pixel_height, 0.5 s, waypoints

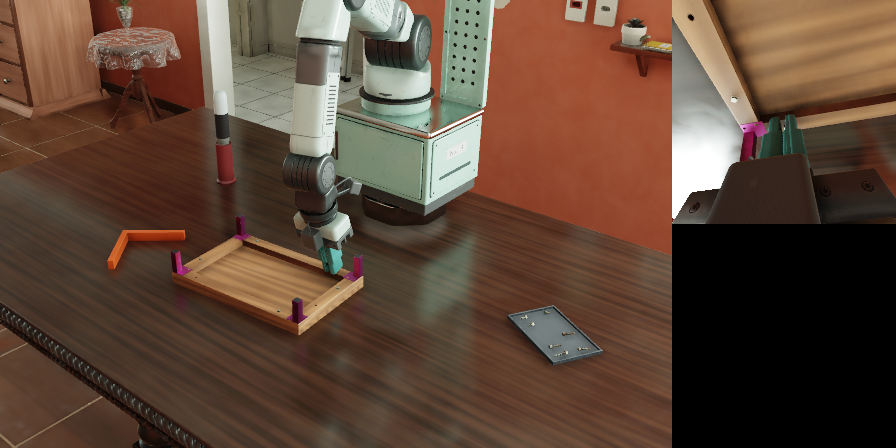R -11 771 1339, 17 96 24, -81 0 58, 5. Camera 815, 0 46 89, 100 0 0

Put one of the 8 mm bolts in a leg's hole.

R332262044499502500499
